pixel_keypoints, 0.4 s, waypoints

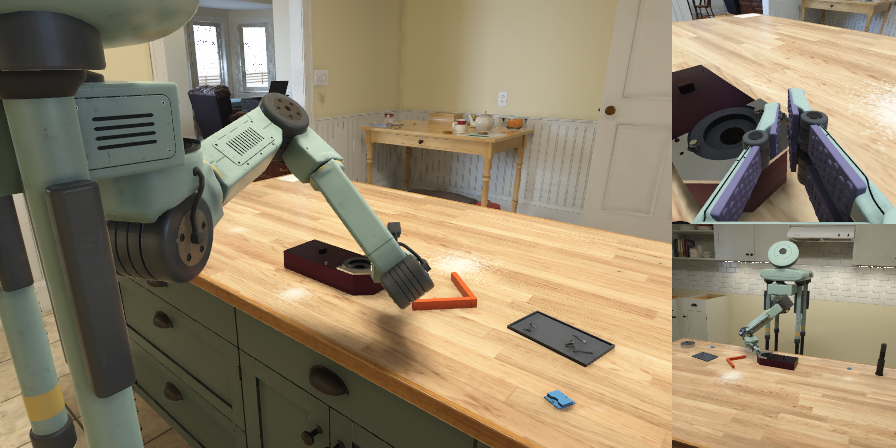R 106 67 999, -4 -11 99, 100 -2 4, 6. Base. Camera 1222, -1 -95 -32

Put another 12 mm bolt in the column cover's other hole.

R550507513536527508545526509 B500500500
